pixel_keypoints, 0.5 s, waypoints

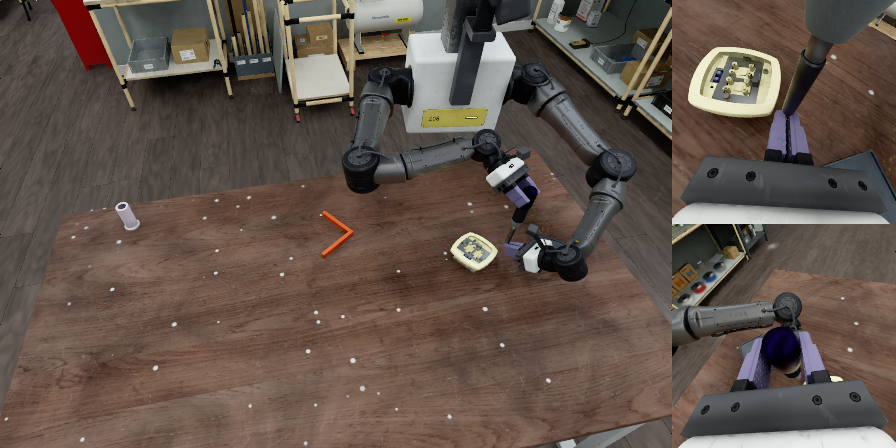R 495 -71 1118, 60 79 -14, -76 50 -42, 37. L 511 74 1261, -57 -16 81, 75 -51 42, 3. Base. Camera 1824, -2 -66 -75

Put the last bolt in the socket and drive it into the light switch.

R658405501693451499683465503 L717537514674531499673536501 B500500500
